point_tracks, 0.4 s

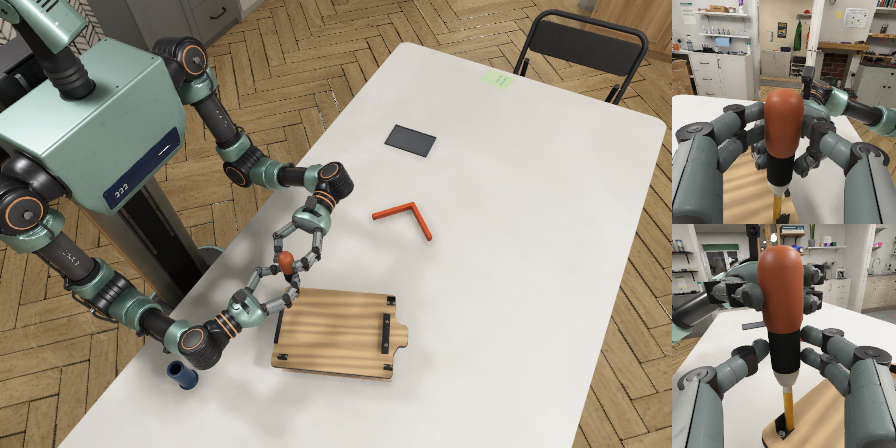R -110 114 992, 72 -60 35, 69 59 -42, 27, tips 0 -22 145, 12 23 146, -12 23 147. L -104 79 958, -44 78 -44, -89 -35 28, 27, tips 0 22 145, 12 -23 146, -12 -23 146. Base. Camera 1088, -5 -56 -83
0: (243.5, 309.7, 0.951)
1: (279.2, 267.3, 1.003)
2: (292.8, 280.7, 0.982)
3: (0.000, -0.022, 0.145)
4: (0.012, 0.023, 0.146)
5: (-0.012, 0.023, 0.147)
10: (312.6, 216.8, 1.011)
11: (277.3, 255.6, 0.965)
12: (296.2, 263.8, 0.951)
13: (0.000, 0.022, 0.145)
14: (0.012, -0.023, 0.146)
15: (-0.012, -0.023, 0.146)
base: (0.000, 0.000, 0.000)

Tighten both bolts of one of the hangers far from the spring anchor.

0: (243.2, 309.1, 0.949)
1: (276.8, 264.4, 1.004)
2: (295.2, 282.6, 0.977)
3: (0.000, -0.031, 0.145)
4: (0.012, 0.030, 0.146)
5: (-0.012, 0.030, 0.147)
10: (312.6, 216.3, 1.009)
11: (280.0, 256.3, 0.961)
12: (293.0, 262.0, 0.952)
13: (0.000, -0.011, 0.129)
14: (0.012, 0.003, 0.136)
15: (-0.012, 0.005, 0.134)
